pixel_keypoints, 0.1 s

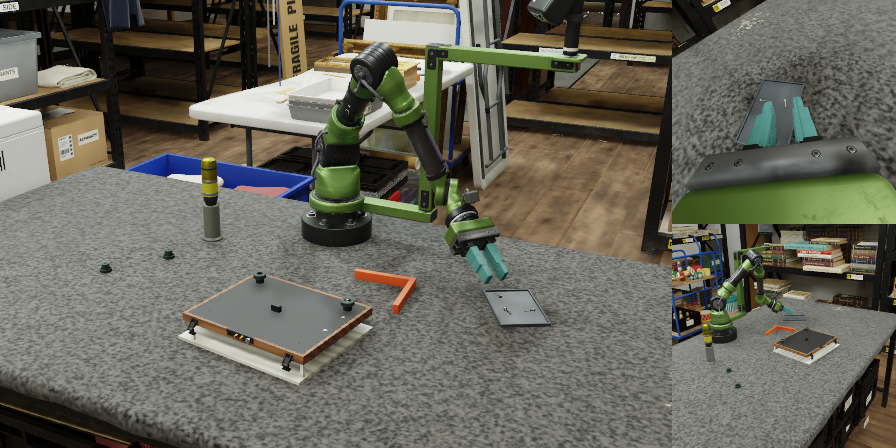R 311 98 1582, 36 76 -55, -91 15 -39, 26. Camera 731, 1 -93 -36

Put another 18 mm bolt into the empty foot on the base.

R631512502666578501647584501
